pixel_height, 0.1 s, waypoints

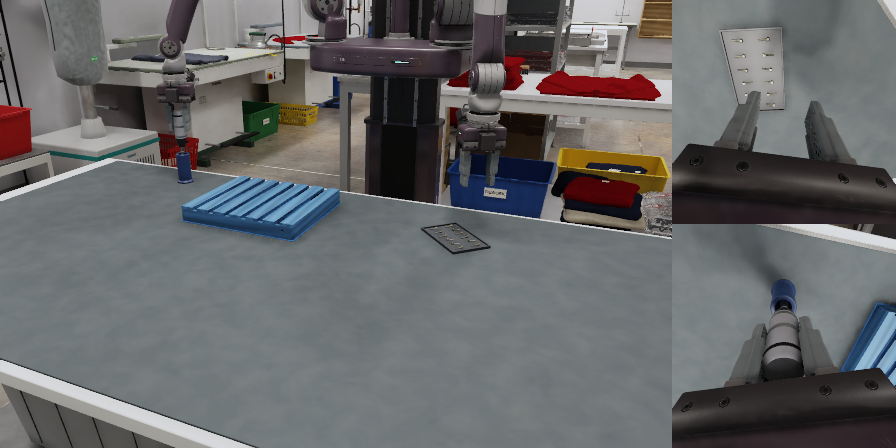R -455 365 1632, 0 100 0, 100 0 -6, 34. L 317 396 1220, 0 100 0, 99 0 11, 50. Base. Camera 532, 0 38 92, 100 0 0

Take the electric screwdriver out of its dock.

R178115197500501500466 L476179136500500500500 B500500500
